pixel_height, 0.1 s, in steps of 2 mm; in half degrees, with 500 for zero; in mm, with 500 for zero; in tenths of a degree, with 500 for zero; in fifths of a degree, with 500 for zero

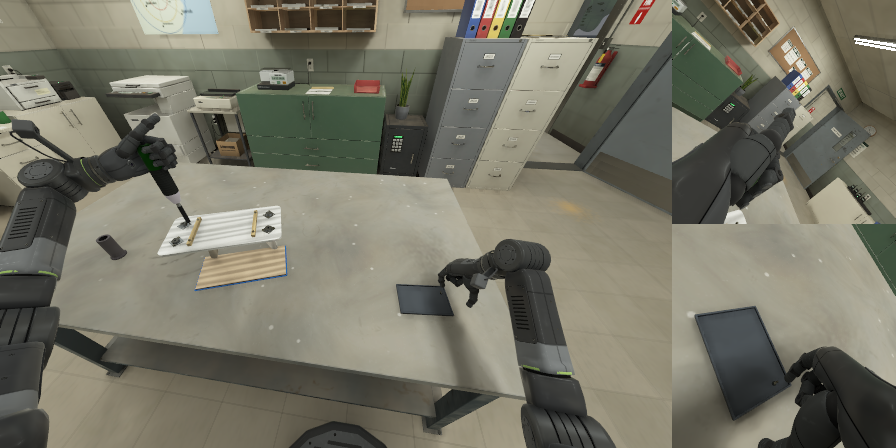R 339 570 356, 11 98 -17, -49 20 85, 47, tips 15 4 124, 15 89 124, 7 44 75, -10 40 66, -21 39 60. L -363 200 483, 100 -1 -8, -8 12 -99, 0, tips 65 -95 80, 22 -35 68, 5 -37 73, -11 -33 72, -29 -43 76. Base. Head 7 38. Camera 1375, 0 65 76, 100 1 0

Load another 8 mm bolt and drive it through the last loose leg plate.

R455292403500500500499t500500500i500500500m500500500r500500500l500500500 L172150587500500501501t499500500i500498496m500498496r500499495l500500498 B500500500
